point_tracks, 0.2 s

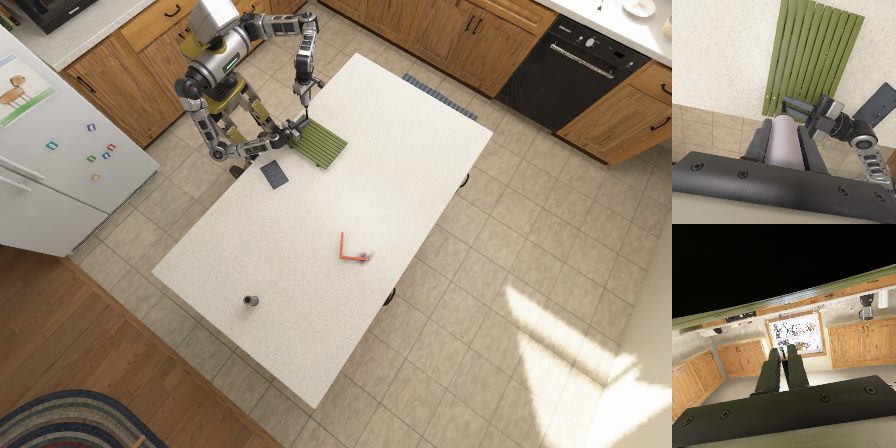R -159 -551 1494, 71 -63 32, -70 -69 19, 12. L -145 -600 1352, -4 30 95, -59 76 -26, 34. Base. Camera 1364, 4 -30 -95
0: (288.0, 131.6, 1.456)
1: (307.2, 121.6, 1.491)
2: (303.2, 117.9, 1.497)
10: (303.2, 79.2, 1.238)
11: (301.4, 102.4, 1.345)
12: (308.3, 95.2, 1.359)
base: (0.000, 0.000, 0.000)

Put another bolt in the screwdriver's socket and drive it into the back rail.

0: (287.8, 131.9, 1.456)
1: (306.9, 121.9, 1.492)
2: (302.9, 118.2, 1.498)
10: (303.0, 78.8, 1.236)
11: (302.0, 101.4, 1.345)
12: (307.6, 95.6, 1.356)
